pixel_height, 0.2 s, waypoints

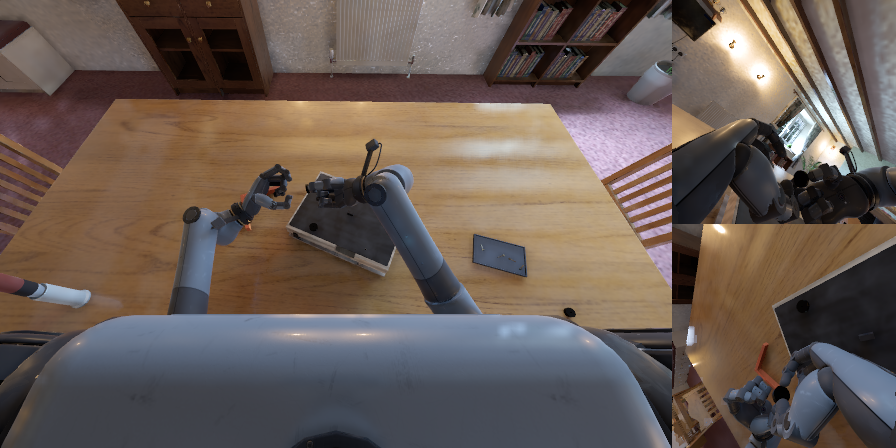R -71 483 353, -100 0 0, 0 94 34, 8, tips 17 28 108, 25 61 109, 6 44 71, -13 41 63. L -112 483 359, 100 0 1, 1 34 -94, 18, tips 17 -22 107, 26 -70 109, 6 -44 75, -13 -41 66. Base. Head 0 62. Camera 649, 0 88 47, 100 0 0

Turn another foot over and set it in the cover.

R308189167500500500499t500500500i500499499m500500501r500500500 L296188165500492495499t500500500i500500500m500500500r500500500 B500500500
